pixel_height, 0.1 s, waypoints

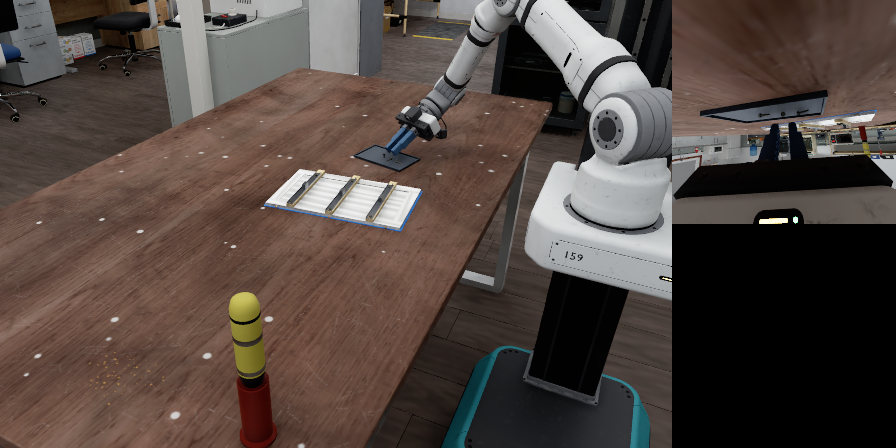R 147 570 1353, -68 53 -50, 59 0 -81, 13. Base. Camera 603, 0 51 86, 100 0 0

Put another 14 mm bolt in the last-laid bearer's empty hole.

R392151024 B501500500
